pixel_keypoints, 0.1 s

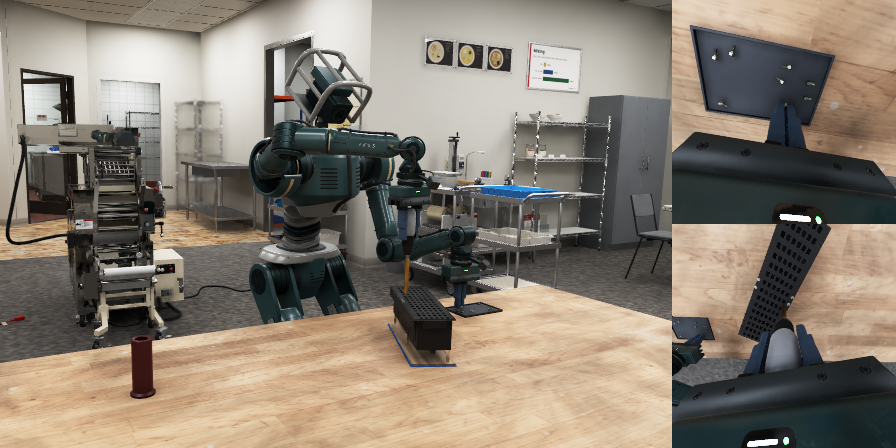R 178 25 1479, -2 99 14, -71 8 -70, 35. L 372 241 1810, -2 99 13, -89 4 -45, 2. Base. Camera 502, 2 -99 -14

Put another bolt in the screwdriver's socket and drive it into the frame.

R584435517584505509579506526 L621552500617612493625611495 B500500500
